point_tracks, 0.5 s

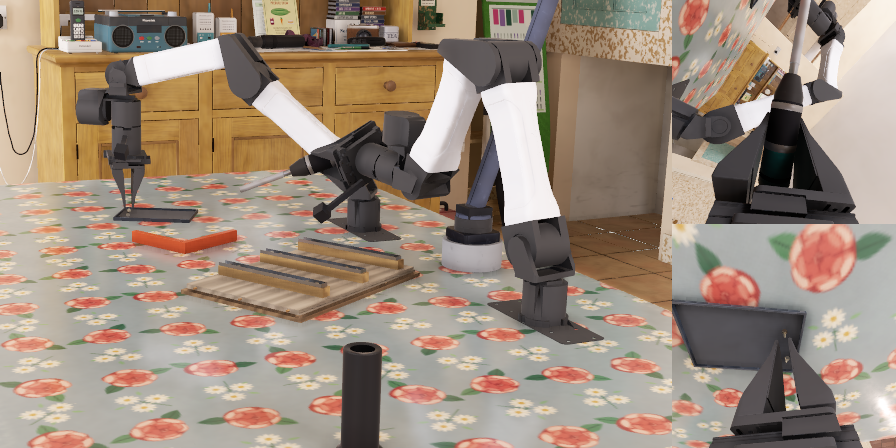R -403 -42 2142, -3 97 23, -97 3 -24, 12. L -27 -109 1914, -55 -26 79, -34 -79 -50, 34. Camera 473, 2 -97 -22
0: (127.0, 140.3, 2.115)
1: (136.0, 201.2, 2.146)
2: (119.4, 201.6, 2.138)
10: (358.7, 176.2, 1.819)
11: (313.8, 147.5, 1.900)
12: (324.7, 173.2, 1.928)

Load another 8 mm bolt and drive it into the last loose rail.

0: (127.1, 140.8, 2.115)
1: (136.4, 201.6, 2.146)
2: (119.5, 202.0, 2.138)
10: (358.8, 175.5, 1.819)
11: (314.9, 149.0, 1.903)
12: (323.7, 169.9, 1.925)
